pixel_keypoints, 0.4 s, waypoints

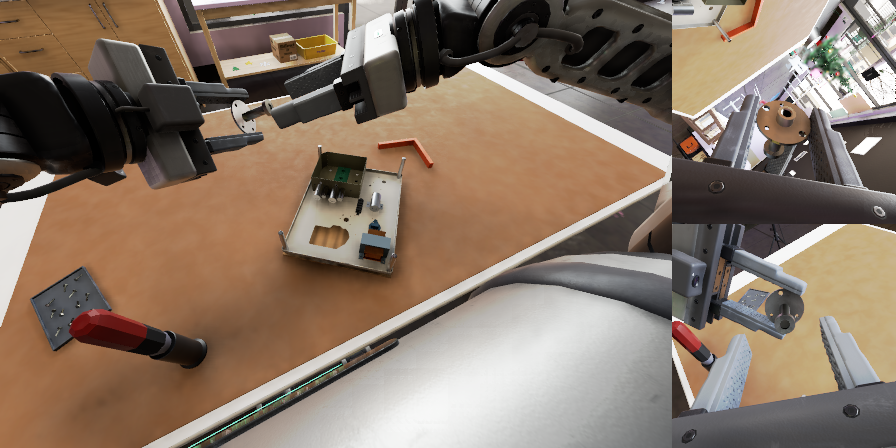R -51 -141 267, -92 16 36, 9 -80 59, 56. L -115 -132 290, 53 -39 75, -29 -92 -26, 39. Base. Head -25 54. Camera 1240, 0 -59 -81

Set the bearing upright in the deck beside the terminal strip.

R559251506449335525459297487 L292351503400313508415369496 B500500500 E501500
